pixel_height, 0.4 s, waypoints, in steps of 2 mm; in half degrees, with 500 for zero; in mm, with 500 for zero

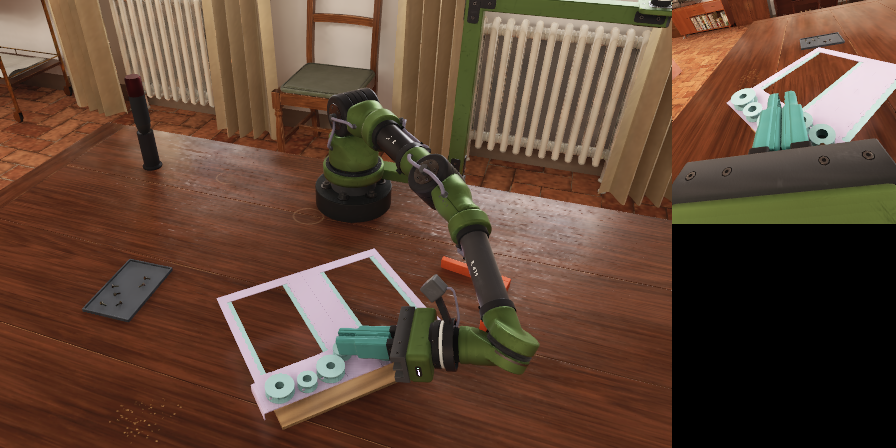R 7 603 559, -95 20 24, 24 -1 97, 5. Camera 1478, -1 58 81, 100 1 0

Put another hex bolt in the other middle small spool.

R346342436500500500501
